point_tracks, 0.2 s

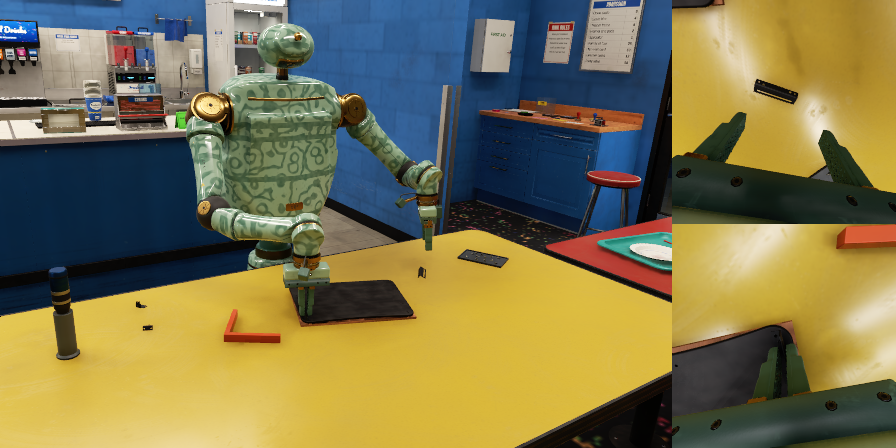R -76 218 1398, -3 95 30, -98 3 -21, 8. L 284 54 1718, 6 95 29, 7 -30 95, 87. Base. Camera 661, 3 -95 -30
0: (305.5, 264.7, 1.362)
1: (310.3, 308.5, 1.401)
2: (299.3, 309.3, 1.395)
10: (425.9, 203.1, 1.683)
11: (424.7, 234.8, 1.769)
12: (427.8, 246.1, 1.667)
base: (0.000, 0.000, 0.000)

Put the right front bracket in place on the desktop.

0: (304.7, 263.9, 1.361)
1: (309.7, 307.7, 1.399)
2: (298.4, 308.5, 1.393)
